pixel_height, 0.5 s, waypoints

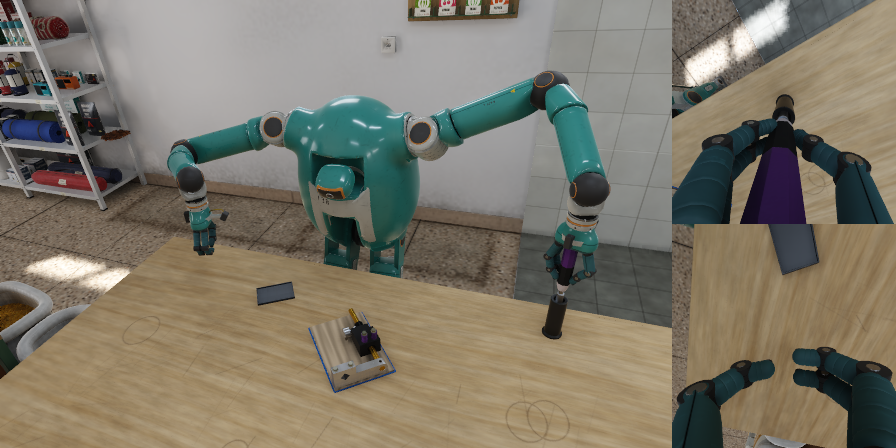R -444 746 1105, 0 100 0, -5 0 -100, 17, tips 0 -18 130, 12 16 130, -12 16 130. L 490 717 843, -1 100 2, 60 2 -80, 16, tips 0 16 145, 12 -15 146, -12 -19 146. Base. Camera 906, -5 53 85, 100 9 0

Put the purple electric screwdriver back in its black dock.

R209248161t500500500i500500500m500500500 L564282166499500499486t500471485i500524488m500526488 B500500500
